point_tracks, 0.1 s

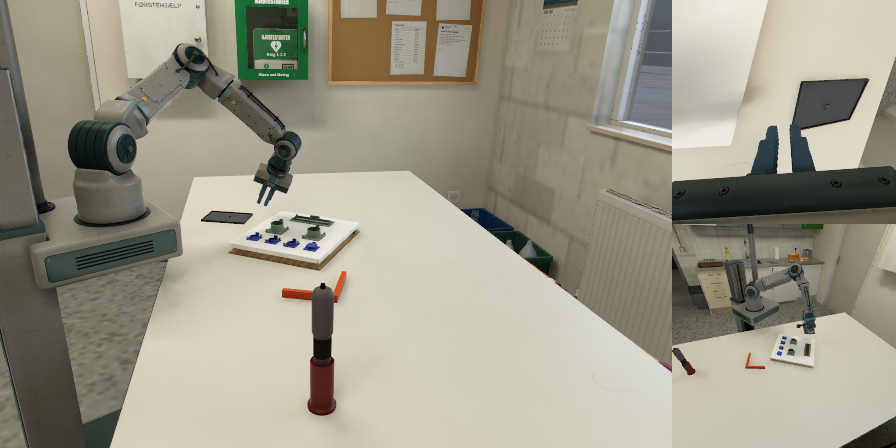R -235 -76 1629, -41 71 58, -91 -35 -22, 12. Base. Camera 569, 2 -94 -34
0: (275.1, 171.3, 1.560)
1: (267.0, 201.4, 1.633)
2: (257.7, 197.8, 1.626)
base: (0.000, 0.000, 0.000)

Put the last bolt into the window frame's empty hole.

0: (260.4, 176.7, 1.547)
1: (253.2, 197.9, 1.644)
2: (243.9, 194.3, 1.635)
